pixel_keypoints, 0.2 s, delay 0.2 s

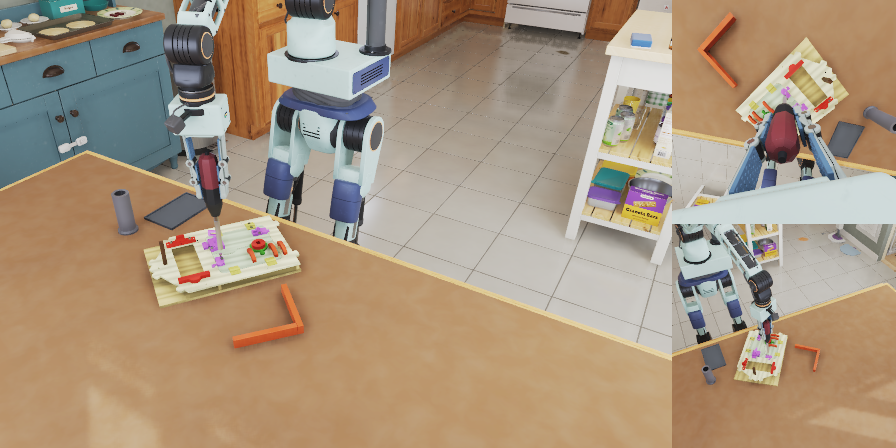R -246 -74 1158, 2 84 55, -100 -2 7, 34. Base. Camera 773, 0 -84 -54

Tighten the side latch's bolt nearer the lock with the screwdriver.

R367358500381442501370441498 B500500500
